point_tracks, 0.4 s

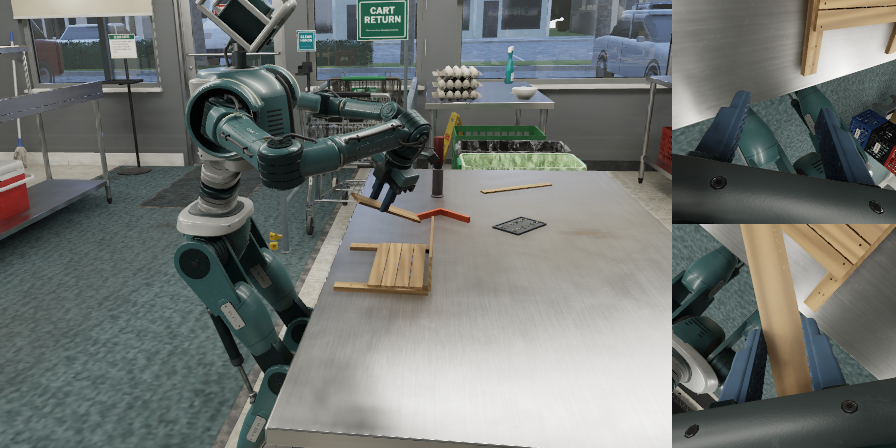R 101 -53 1422, -28 70 65, 53 68 -50, 30. L 139 -147 1876, -19 95 -24, -32 -29 -90, 54. Base. Camera 631, -2 -95 -32
0: (397.0, 160.0, 1.343)
1: (372.8, 193.0, 1.434)
2: (385.1, 207.3, 1.409)
10: (387.4, 138.5, 1.905)
11: (377.6, 170.2, 1.843)
12: (383.7, 179.0, 1.910)
base: (0.000, 0.000, 0.000)

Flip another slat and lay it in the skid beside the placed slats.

0: (403.2, 166.3, 1.363)
1: (383.8, 192.5, 1.466)
2: (386.8, 199.5, 1.457)
10: (386.3, 144.3, 1.898)
11: (378.4, 170.5, 1.814)
12: (382.1, 183.7, 1.877)
